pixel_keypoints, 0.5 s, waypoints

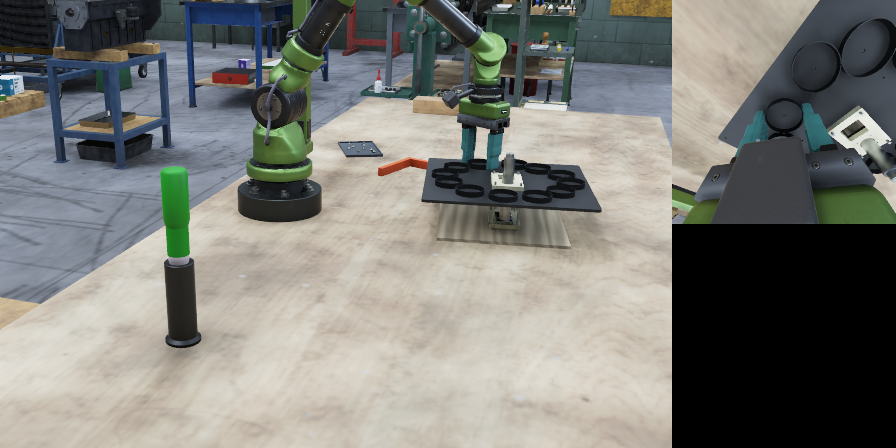R 294 -130 1603, -1 94 33, 67 25 -70, 51. Camera 504, 1 -94 -33

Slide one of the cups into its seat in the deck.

R646316505630398502654407507
